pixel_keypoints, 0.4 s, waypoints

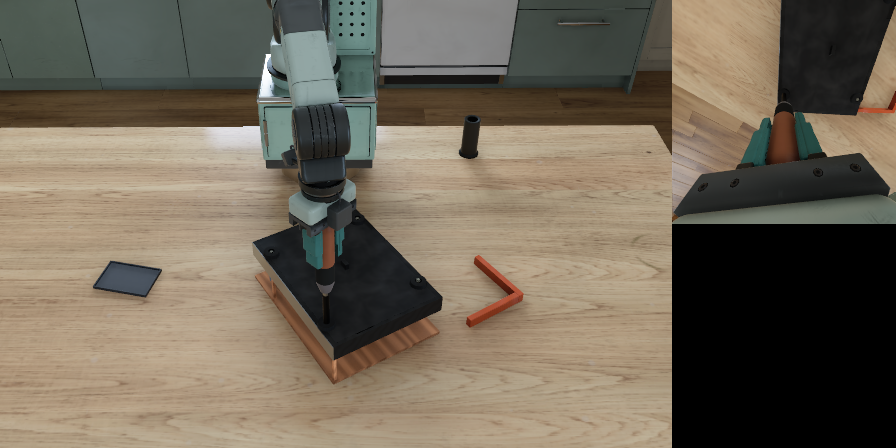R -18 44 1149, 1 76 64, 71 -46 53, 32. Camera 1033, -1 -77 -64

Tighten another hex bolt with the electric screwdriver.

R486449500482544507492535492
